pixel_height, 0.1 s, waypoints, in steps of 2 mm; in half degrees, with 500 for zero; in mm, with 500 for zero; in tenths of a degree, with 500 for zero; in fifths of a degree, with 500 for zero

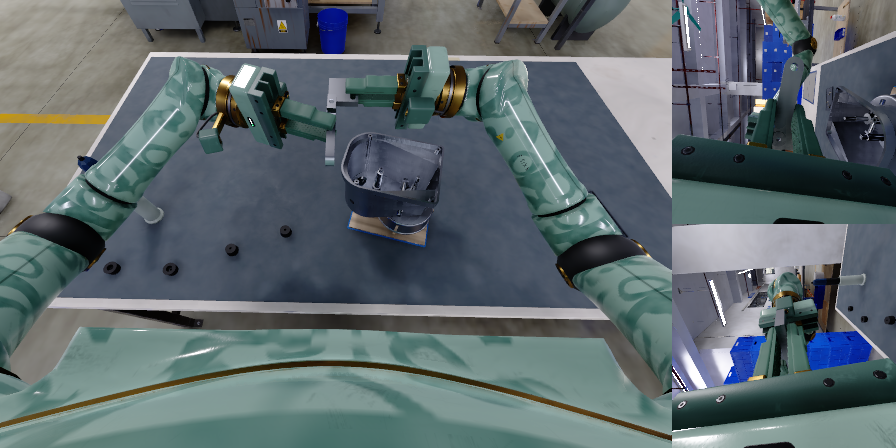R 26 247 354, -100 0 2, 0 99 17, 9. L -14 258 289, 94 4 -33, 2 98 17, 19. Base. Head 1 62. Camera 1354, 0 89 46, 100 0 0

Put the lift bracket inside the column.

R352090554500500499514 L325127548500500501481
